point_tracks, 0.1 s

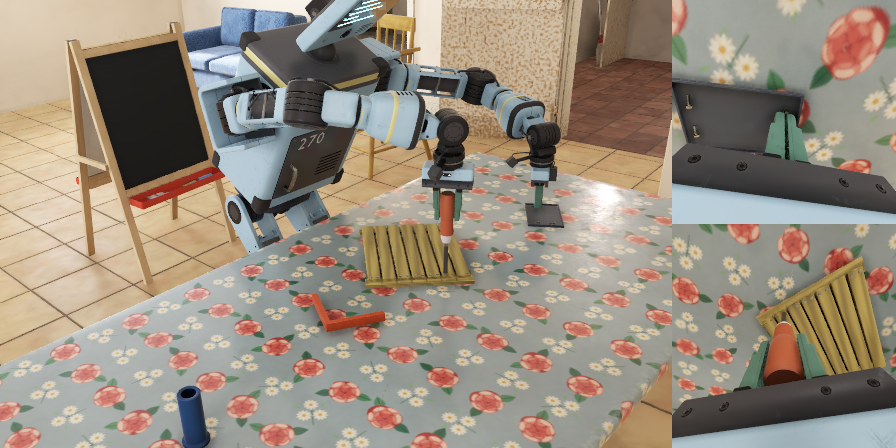R 255 -22 1514, 5 90 44, -96 -7 26, 34. L 592 -60 1936, 6 91 42, 29 -42 86, 2. Base. Camera 810, -4 -90 -43
0: (447.5, 164.3, 1.462)
1: (458.1, 214.2, 1.508)
2: (434.3, 212.5, 1.521)
10: (540.1, 163.8, 1.885)
11: (537.3, 201.0, 1.945)
12: (537.1, 203.9, 1.926)
base: (0.000, 0.000, 0.000)

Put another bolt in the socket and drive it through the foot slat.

0: (447.6, 166.3, 1.464)
1: (450.5, 215.5, 1.514)
2: (441.7, 214.9, 1.519)
10: (540.4, 164.2, 1.885)
11: (537.6, 201.1, 1.947)
12: (537.4, 204.5, 1.925)
